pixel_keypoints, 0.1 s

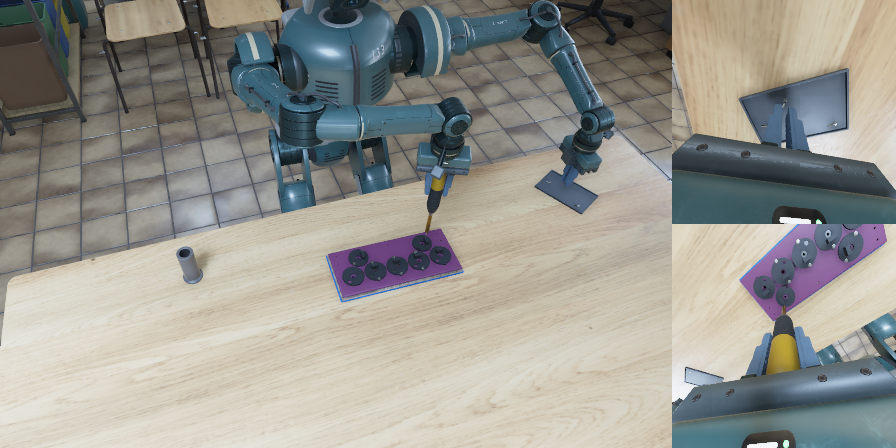R 232 -80 1151, 0 64 77, -99 -9 7, 30. L 658 -128 1419, -1 64 77, 27 74 -61, 7. Base. Camera 1031, 1 -64 -77

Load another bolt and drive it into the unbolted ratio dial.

R606392506602450506594448504 L744387506730442503724428507 B500500500
